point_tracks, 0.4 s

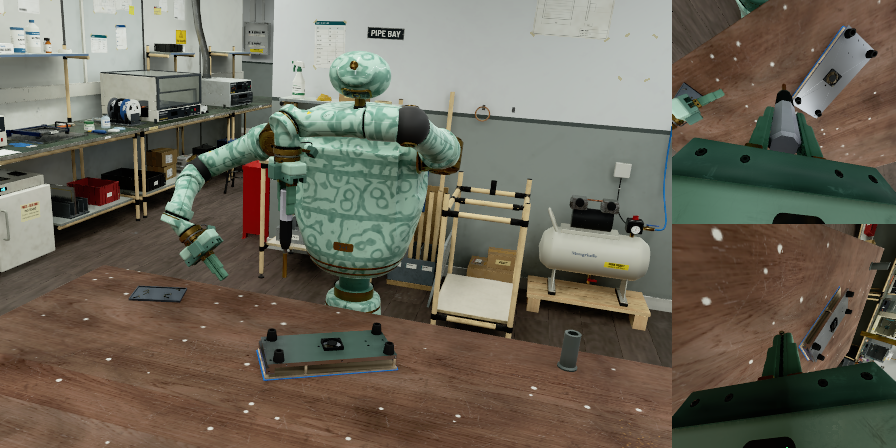R -315 141 1708, 62 78 -7, 76 -61 -22, 2. L -124 -40 1533, -4 96 29, 55 26 -79, 29. Base. Camera 1515, 5 -96 -29
0: (195.2, 239.9, 1.717)
1: (218.3, 276.4, 1.710)
2: (224.0, 271.7, 1.705)
10: (286.3, 159.2, 1.498)
11: (290.1, 209.3, 1.513)
12: (280.5, 204.5, 1.552)
base: (0.000, 0.000, 0.000)

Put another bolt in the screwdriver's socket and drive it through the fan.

0: (207.0, 251.8, 1.697)
1: (239.1, 280.3, 1.678)
2: (240.0, 276.3, 1.663)
10: (286.0, 159.6, 1.501)
11: (288.7, 209.1, 1.520)
12: (281.0, 205.3, 1.551)
